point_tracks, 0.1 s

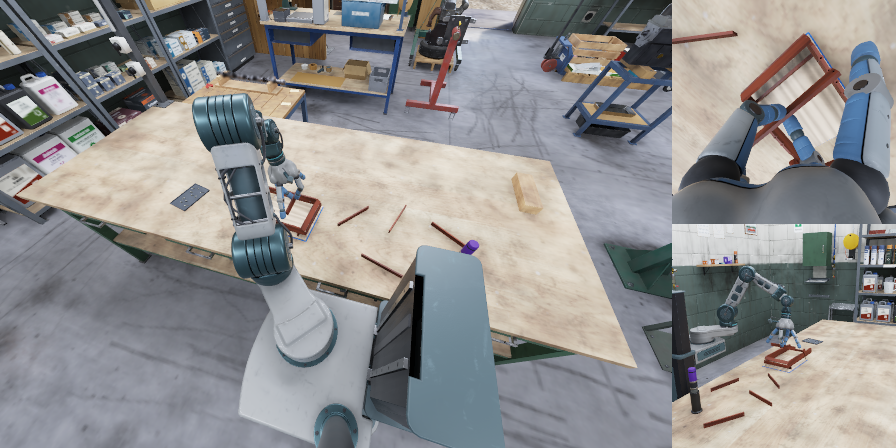R -164 -111 872, 21 64 74, -95 -7 32, 1, tips 0 -9 158, 108 0 151, 0 11 158, -108 0 151. Base. Head -75 54. Camera 778, 0 -59 -81
0: (281.0, 169.5, 0.783)
1: (295.3, 194.6, 0.869)
2: (290.6, 194.5, 0.876)
3: (0.000, -0.009, 0.158)
4: (0.108, 0.000, 0.151)
5: (0.000, 0.011, 0.158)
6: (-0.108, 0.000, 0.151)
base: (0.000, 0.000, 0.000)
head: (-1.310, 0.942)

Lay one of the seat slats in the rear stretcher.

0: (283.0, 173.4, 0.786)
1: (299.7, 198.0, 0.866)
2: (295.4, 198.1, 0.875)
3: (0.000, -0.004, 0.156)
4: (0.107, 0.000, 0.151)
5: (0.000, 0.001, 0.153)
6: (-0.107, 0.000, 0.151)
base: (0.000, 0.000, 0.001)
